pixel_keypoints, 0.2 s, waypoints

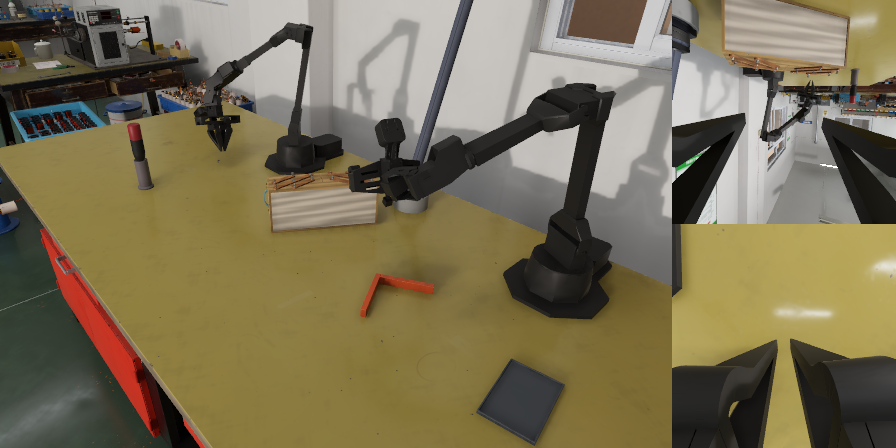R -376 -251 1589, 9 98 18, -68 19 -70, 11. L 63 -112 1040, -40 -20 90, -91 18 -36, 66. Camera 664, 1 -86 -50

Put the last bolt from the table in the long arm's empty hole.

R380329514388383515380384519 L556431500
